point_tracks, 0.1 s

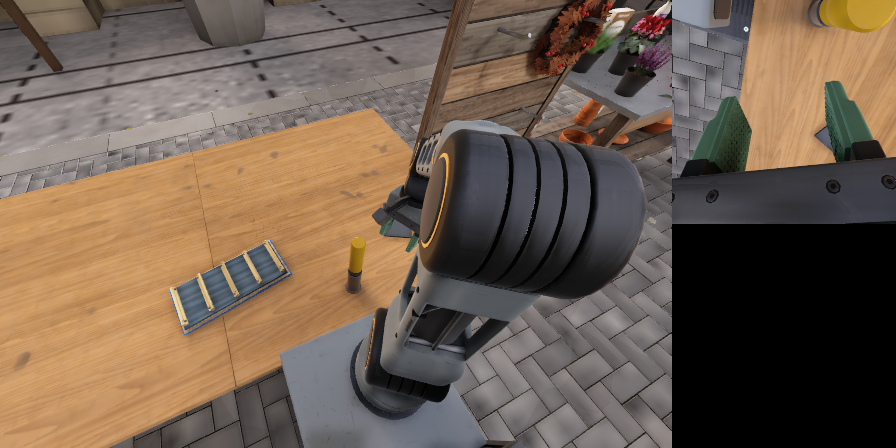R 142 26 620, -18 74 65, -75 -53 40, 60. Base. Camera 774, 0 -61 -79
0: (418.2, 190.9, 0.542)
1: (413.6, 244.4, 0.604)
2: (383.8, 225.0, 0.635)
base: (0.000, 0.000, 0.000)

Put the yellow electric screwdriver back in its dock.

done
